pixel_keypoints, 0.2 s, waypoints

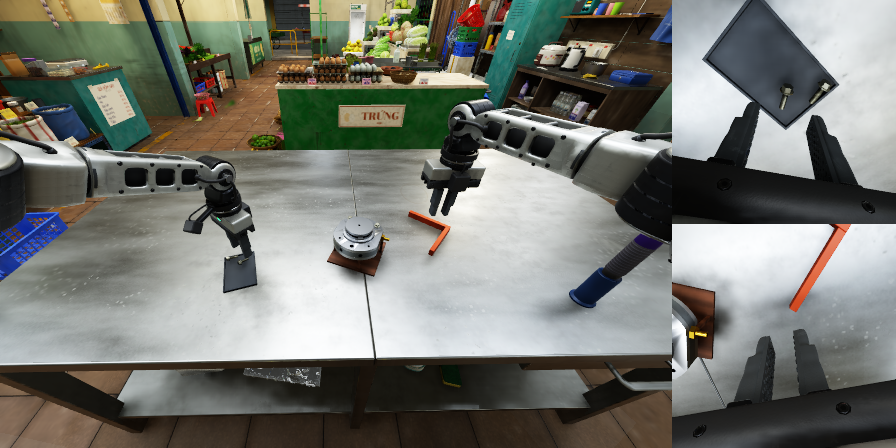R 247 -34 579, -1 77 64, 100 -3 5, 19. L -241 59 613, 0 76 65, -76 -42 50, 44. Base. Head 0 40. Camera 494, 0 -77 -64

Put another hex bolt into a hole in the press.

L391478502399527499411542506 B500500500
